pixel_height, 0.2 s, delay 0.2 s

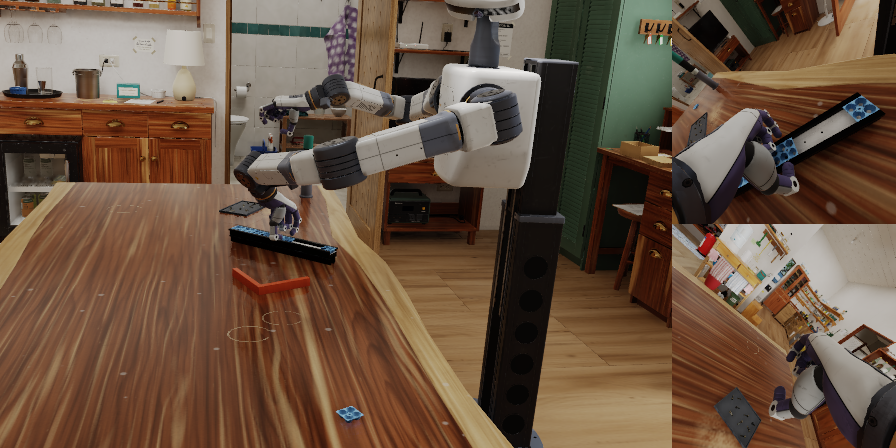R -173 305 2030, -46 88 12, -89 -46 -7, 26, tips 16 19 106, 17 76 107, 6 44 74, -10 40 66, -21 39 60. L -102 537 1700, 8 100 -5, -50 -1 -86, 26, tips 16 -19 107, 17 -76 107, 6 -44 74, -10 -40 66, -21 -39 59. Base. Camera 574, 1 28 96, 100 -5 0

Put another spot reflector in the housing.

R271129270500500500501t500501500m500500499r500501500l500500500 L285230060500500500499t500500500i500500500m500500499r500500500l500500500
